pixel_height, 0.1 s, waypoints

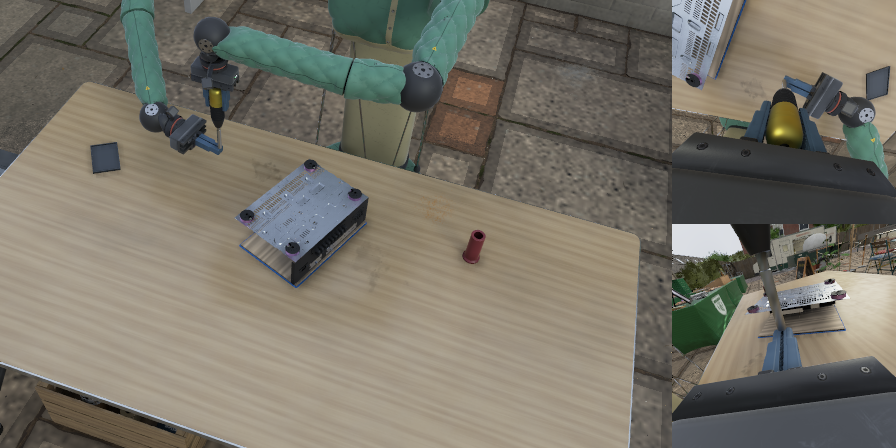R -228 1415 1427, 88 9 -47, -47 0 -88, 2. L -219 1247 1424, 0 100 0, -95 0 31, 37. Base. Camera 1554, 6 77 64, 100 -7 0

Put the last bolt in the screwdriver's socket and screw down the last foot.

R216148139501500500506 L216102307499500500465 B500500500
